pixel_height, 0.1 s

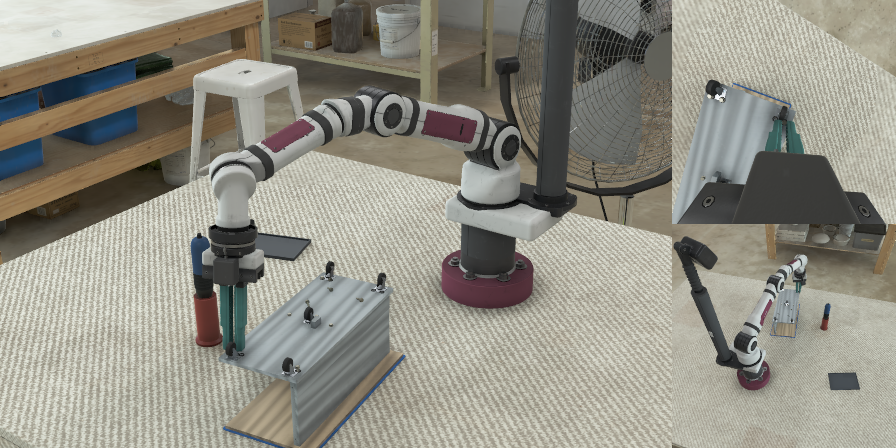R -173 747 1260, -5 98 -18, -97 0 24, 6. Camera 887, -1 41 91, 100 3 0

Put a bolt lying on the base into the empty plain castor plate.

R233341139500501500515
